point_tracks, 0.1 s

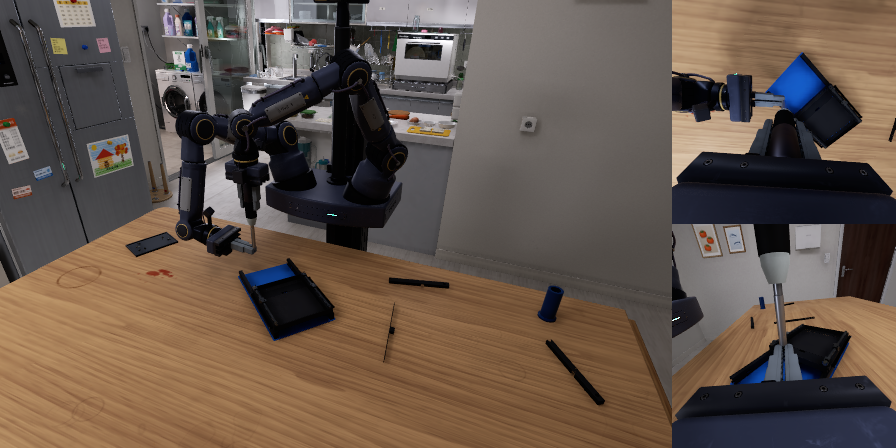R -254 76 1174, 92 28 -28, -38 42 -83, 3. L -241 -56 1101, -2 89 46, 93 19 -33, 32. Base. Camera 723, 3 -89 -46
0: (216.8, 236.8, 1.207)
1: (252.4, 246.5, 1.184)
2: (248.2, 250.1, 1.165)
10: (245.4, 162.3, 1.045)
11: (257.1, 204.8, 1.092)
12: (241.3, 201.6, 1.109)
base: (0.000, 0.000, 0.000)

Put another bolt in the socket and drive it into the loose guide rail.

0: (216.8, 236.5, 1.207)
1: (252.7, 245.7, 1.184)
2: (247.9, 249.8, 1.162)
10: (245.6, 162.5, 1.046)
11: (252.2, 204.1, 1.098)
12: (246.1, 202.8, 1.104)
